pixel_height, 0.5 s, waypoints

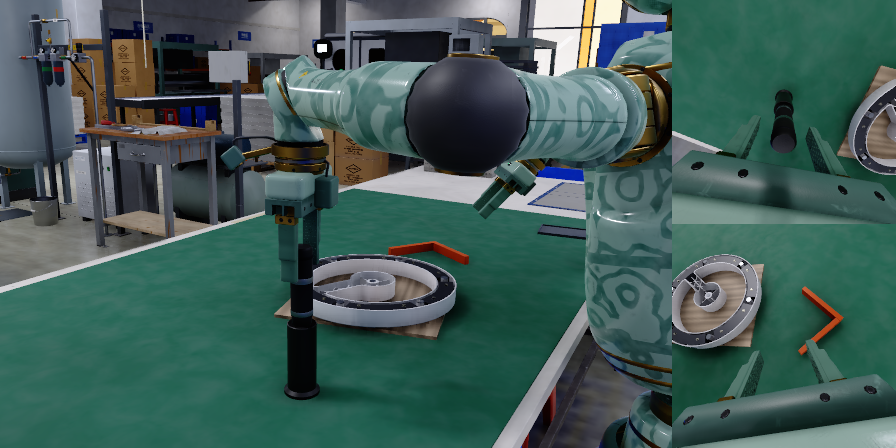R 320 280 1241, -64 77 3, 5 0 100, 60. L -42 236 715, 0 100 0, 31 0 95, 64. Base. Camera 417, 0 25 97, 100 -1 0

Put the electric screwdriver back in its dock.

R481207136 L300219237500500500500
